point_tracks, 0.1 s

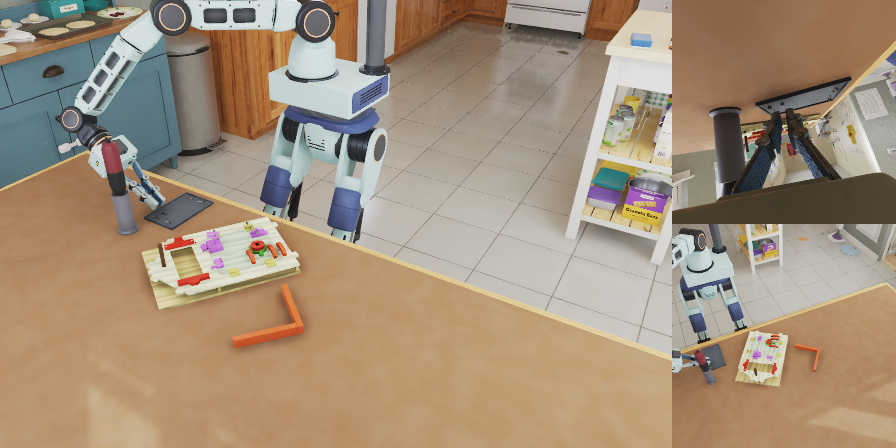R -449 -61 1447, 70 71 -7, 54 -46 70, 10. Base. Camera 773, 0 -84 -54
0: (120.7, 164.3, 1.455)
1: (148.7, 201.1, 1.436)
2: (157.9, 195.9, 1.457)
base: (0.000, 0.000, 0.000)

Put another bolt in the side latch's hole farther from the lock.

0: (121.8, 166.3, 1.457)
1: (149.8, 203.0, 1.438)
2: (159.0, 197.8, 1.459)
